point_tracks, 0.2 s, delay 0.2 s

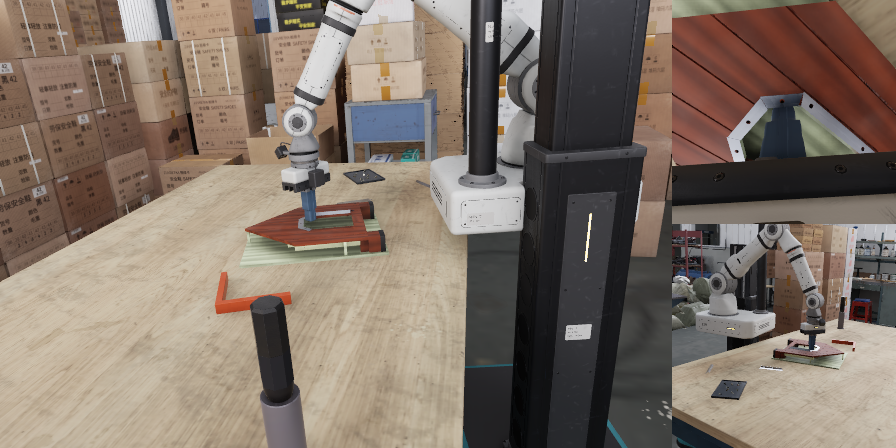R -60 -20 1160, 8 94 34, 68 -31 67, 0. Base. Camera 427, -8 -94 -34
0: (304.0, 164.8, 1.119)
1: (306.4, 215.6, 1.154)
2: (312.4, 213.1, 1.167)
base: (0.000, 0.000, 0.000)

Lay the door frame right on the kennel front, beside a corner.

0: (304.9, 163.3, 1.116)
1: (301.4, 216.8, 1.138)
2: (318.8, 209.6, 1.176)
